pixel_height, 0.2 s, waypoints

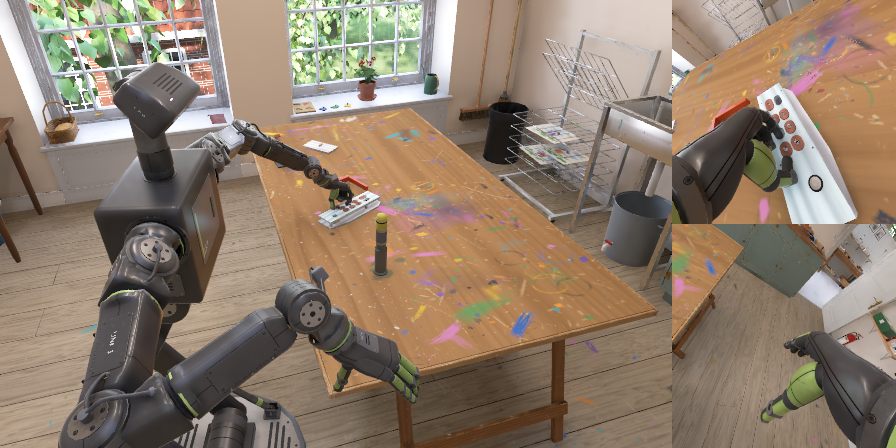R 43 659 515, 0 100 0, 100 0 1, 96, tips 15 -12 123, 21 106 124, 4 106 125, -13 107 122, -28 104 102. L -5 948 1561, 8 99 -12, -75 -2 -66, 17, tips 17 -24 107, 17 -69 108, 6 -43 74, -10 -40 66, -21 -39 60. Base. Camera 980, -2 55 84, 100 3 0

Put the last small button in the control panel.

R373384321500500500500 L342207032500500500501t500500500i500500500m499500499r500500500l500500500 B500500500
